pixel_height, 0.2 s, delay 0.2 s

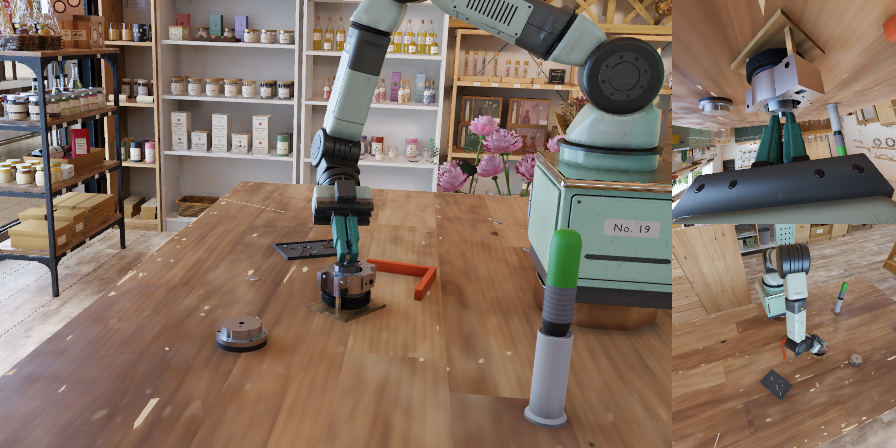R 30 336 1090, 11 59 -80, 99 3 15, 8. Camera 430, 1 26 97, 100 -3 0

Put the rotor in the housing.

R347257084500500500492
